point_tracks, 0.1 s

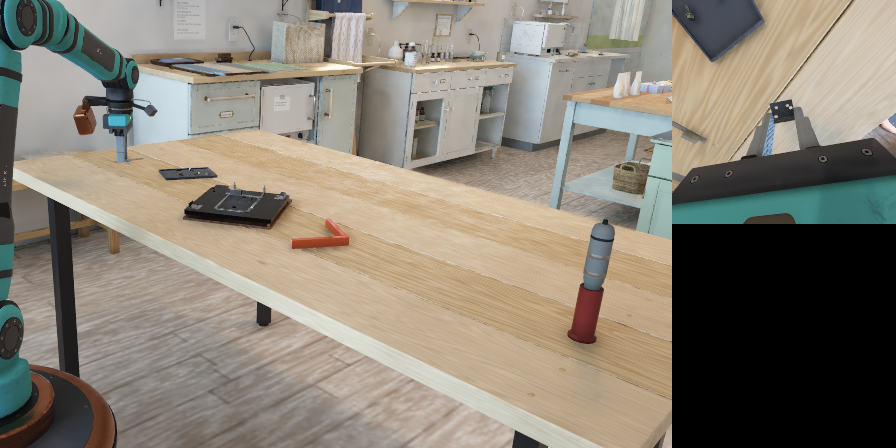R -586 -186 1878, -7 94 33, 14 33 -93, 28. Base. Camera 1297, 7 -94 -32
0: (119.7, 111.6, 1.838)
1: (122.4, 153.1, 1.900)
2: (119.8, 157.3, 1.855)
base: (0.000, 0.000, 0.000)

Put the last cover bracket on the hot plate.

0: (137.6, 113.6, 1.816)
1: (139.3, 156.8, 1.865)
2: (138.0, 158.6, 1.846)
